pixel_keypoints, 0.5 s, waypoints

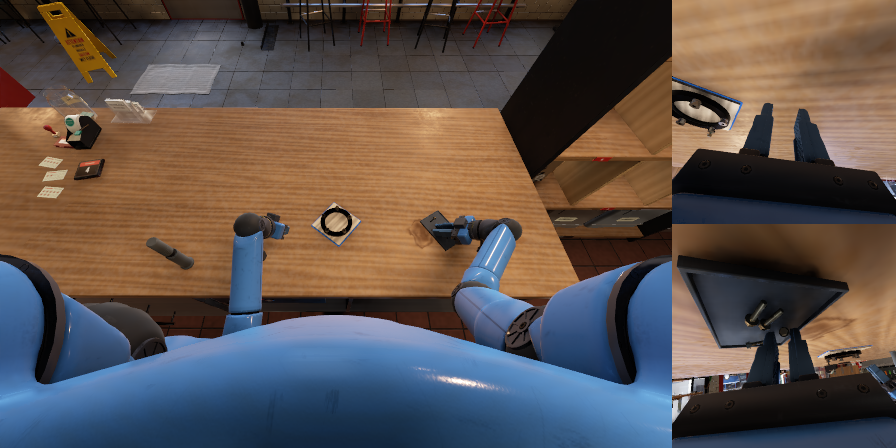R 388 22 918, -60 1 80, -52 75 -40, 17. L -195 16 864, 16 4 99, -94 -30 16, 28. Base. Head 0 62. Camera 846, 0 -47 -88

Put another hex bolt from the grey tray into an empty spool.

R632509505 L430504500 B500500500 E500500
